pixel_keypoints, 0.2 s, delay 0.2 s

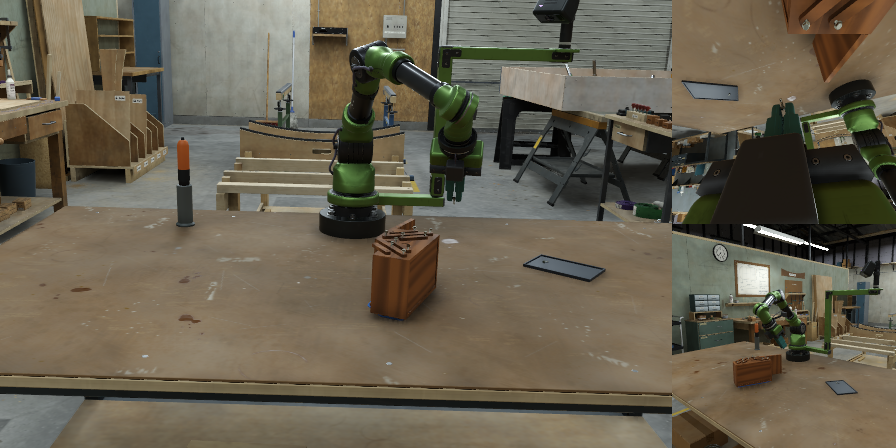R 234 -62 1342, 10 65 75, -98 -8 20, 6. Camera 473, 3 -96 -26

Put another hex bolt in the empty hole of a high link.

R566411490598459485589457491
